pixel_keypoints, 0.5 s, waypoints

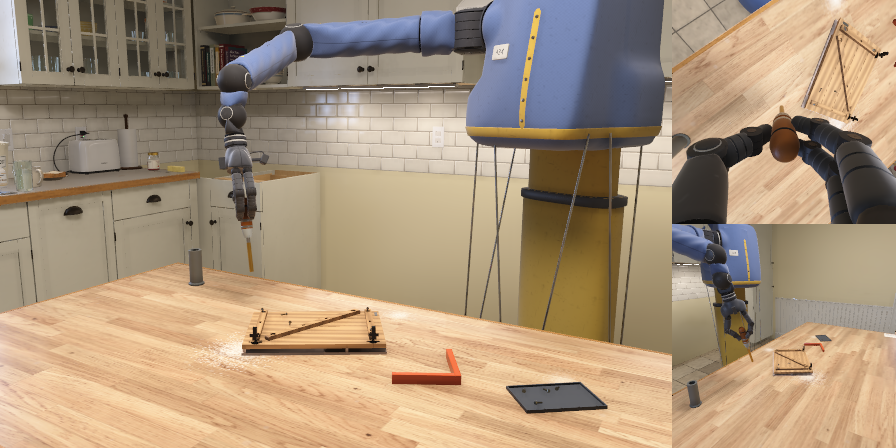R -243 -29 1609, 13 99 -7, 30 -11 -95, 18, tips 0 -24 175, 15 18 177, -15 14 176. Base. Camera 523, 0 -98 -19

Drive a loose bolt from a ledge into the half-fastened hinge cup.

R400433520409496497404493506t500521491i500479490m500490496 B500500500
